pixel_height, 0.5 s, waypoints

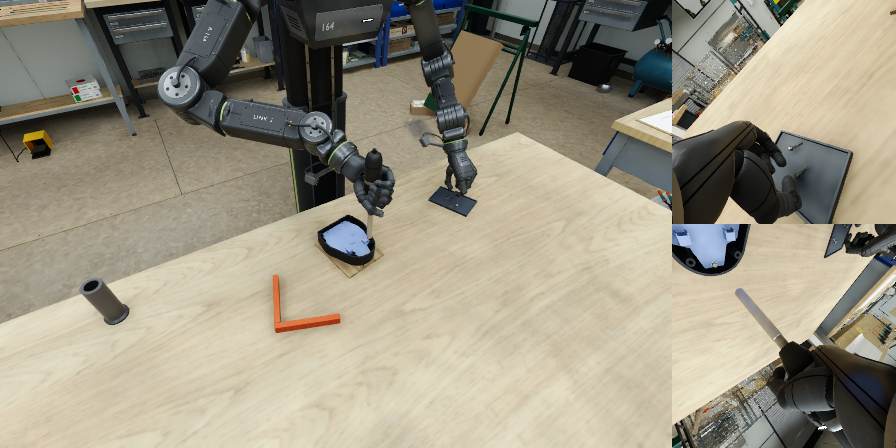R 78 405 448, 21 16 -97, 89 39 25, 0, tips 32 55 86, 17 29 61, 5 28 61, -7 24 59, -19 27 57. L 327 595 738, 0 100 1, -38 0 93, 5, tips 15 -26 91, 15 -52 92, 5 -36 63, -8 -34 55, -18 -33 50. Base. Camera 617, -1 70 72, 100 1 0

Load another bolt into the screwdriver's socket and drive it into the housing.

R380210212501500500500t497508494i501510485m499508481r499512478l501506480 L448197002500500500501t500499501i500501500m500500500r500500500l500500500 B500500500
